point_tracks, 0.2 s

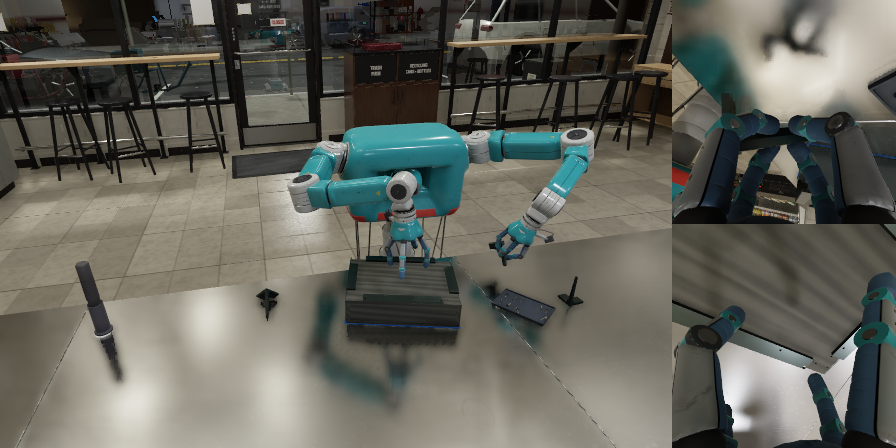R 199 101 1187, 15 91 38, 92 1 -38, 81, tips 0 -52 127, 85 0 117, 0 43 128, -86 0 116. L 527 93 1370, -37 72 59, 59 67 -45, 15, tips 0 15 121, 14 0 120, 0 -14 120, -13 0 120. Base. Camera 793, -3 -89 -45
0: (404.1, 219.9, 1.141)
1: (390.0, 259.5, 1.206)
2: (426.8, 261.0, 1.168)
3: (0.000, -0.052, 0.127)
4: (0.085, 0.000, 0.117)
5: (0.000, 0.043, 0.128)
6: (-0.086, 0.000, 0.116)
10: (526.5, 225.3, 1.298)
11: (506.9, 256.5, 1.362)
12: (498.3, 248.6, 1.377)
13: (0.000, 0.015, 0.121)
14: (0.014, 0.000, 0.120)
15: (0.000, -0.014, 0.120)
16: (-0.013, 0.000, 0.120)
base: (0.000, 0.000, 0.000)

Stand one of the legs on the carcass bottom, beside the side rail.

0: (410.5, 212.5, 1.157)
1: (401.3, 254.6, 1.209)
2: (433.6, 250.1, 1.191)
3: (0.000, -0.044, 0.125)
4: (0.084, 0.000, 0.118)
5: (0.000, 0.035, 0.124)
6: (-0.080, 0.000, 0.120)
10: (528.2, 226.2, 1.291)
11: (501.4, 253.5, 1.357)
12: (497.8, 248.4, 1.368)
13: (0.001, 0.011, 0.119)
14: (0.003, -0.002, 0.113)
15: (0.003, -0.004, 0.115)
16: (-0.007, -0.002, 0.118)
